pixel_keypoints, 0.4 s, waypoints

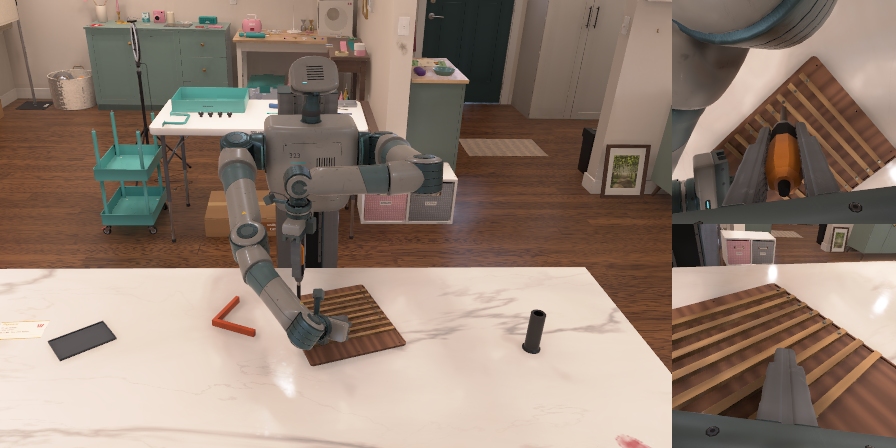R 19 267 1655, 35 5 93, 91 21 -36, 0. L -102 124 1628, -2 89 46, 24 -44 87, 27. Base. Camera 1775, 3 -89 -45

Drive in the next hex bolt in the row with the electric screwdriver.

R490650501503642501509645501 L459509502460563499456573505 B500500500
